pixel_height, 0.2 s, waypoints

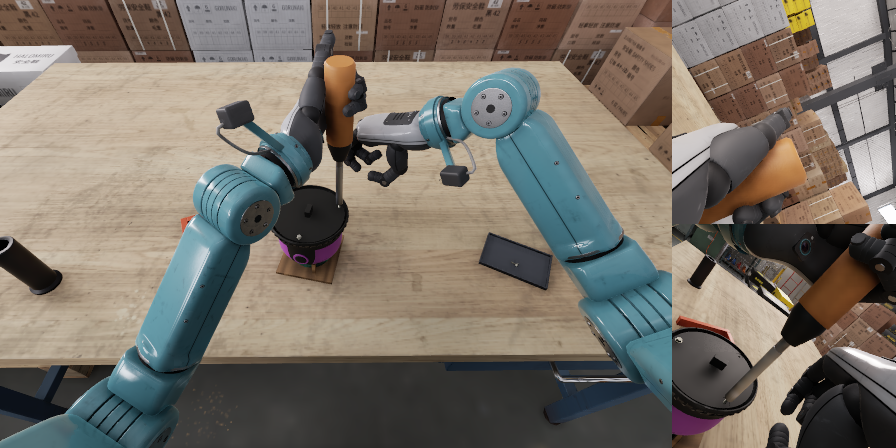R 44 354 400, -23 97 13, -83 -26 49, 4, tips 18 33 106, 18 61 108, 7 43 74. L 55 185 378, 92 -34 19, 15 -14 -98, 0, tips 65 -97 78, 20 -28 80, 5 -26 68. Base. Head 0 50. Camera 502, 0 77 64, 100 0 0

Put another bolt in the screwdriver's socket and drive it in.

R362174148500500500499t500500500i500499500m500500500 L382077318500500501500t500501502i501499489m500496492
